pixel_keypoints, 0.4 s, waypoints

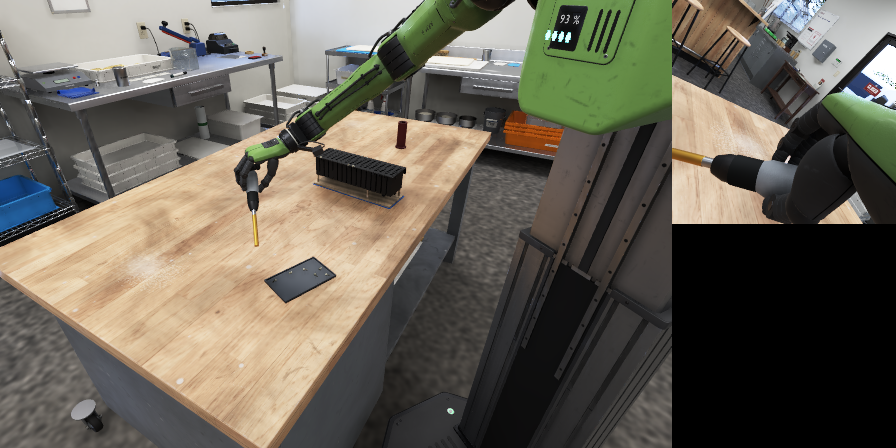R -219 -99 971, -41 82 40, -80 -11 -59, 28, tips 15 24 124, 23 67 125, 6 66 125, -10 43 55. Base. Camera 606, 0 -84 -54

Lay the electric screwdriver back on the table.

R439400538434466515422462538t502522494i499488496m500491497
